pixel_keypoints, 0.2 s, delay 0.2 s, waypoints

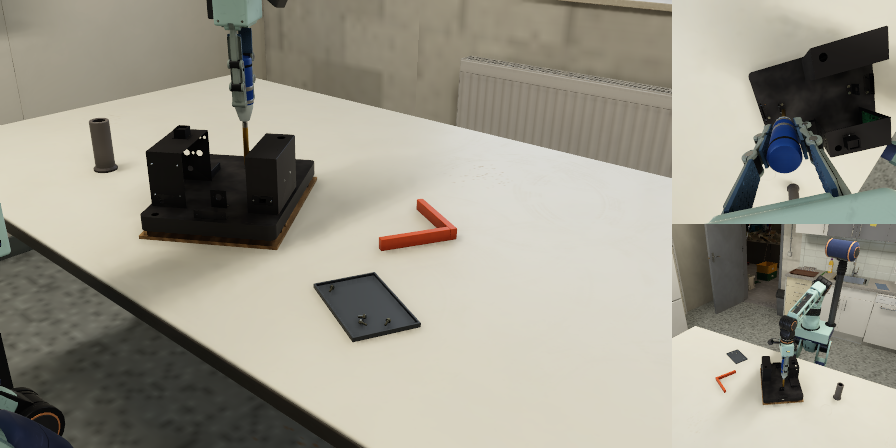R -167 -238 1290, 1 91 42, -18 42 -89, 36. Base. Camera 514, 0 -91 -42

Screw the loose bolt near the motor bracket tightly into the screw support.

R403198500409298488405301512 B500500500
